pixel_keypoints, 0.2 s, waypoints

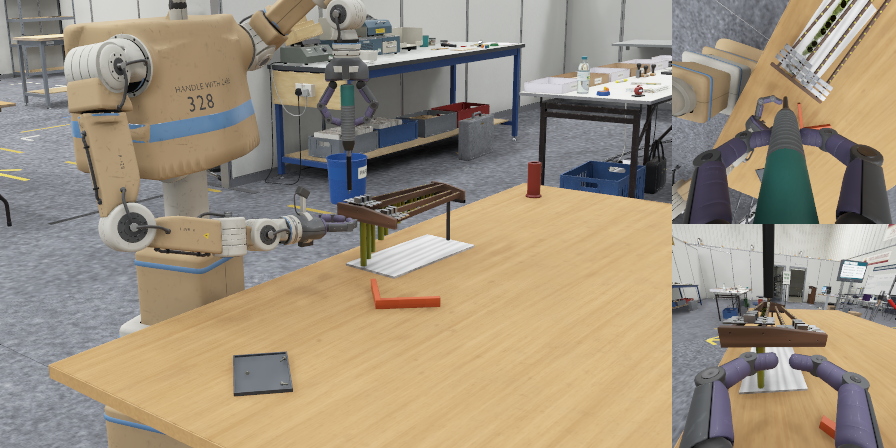R 28 -9 1880, 78 -13 62, 63 18 -76, 10, tips 0 -14 130, 0 13 130. L 24 -209 1853, 1 97 24, 100 1 -8, 24, tips 0 22 130, 0 -18 131. Base. Camera 640, -3 -96 -27

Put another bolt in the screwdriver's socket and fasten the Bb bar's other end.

R470455500513460496521462495t500500500i500500500 L514265520521348522508349516t500487492i500521486 B500500500
